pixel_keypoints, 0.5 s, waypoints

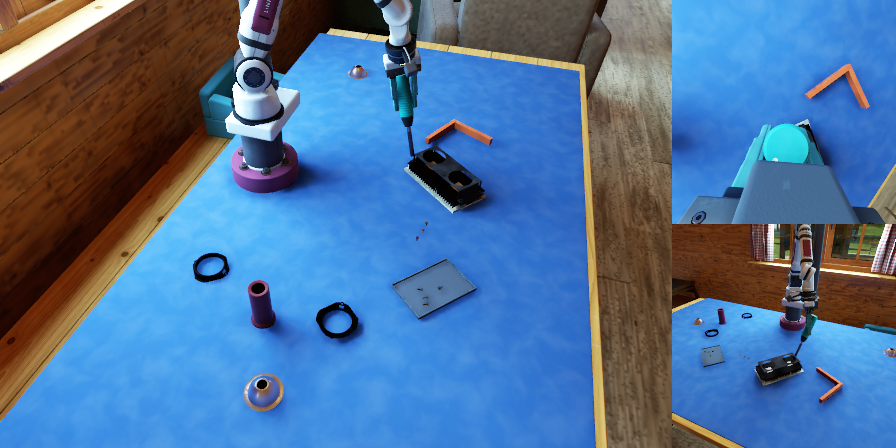R 173 -300 1231, 17 62 77, 98 -18 -8, 34. Camera 814, 0 -71 -71

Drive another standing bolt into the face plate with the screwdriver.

R565255501563319500571316502
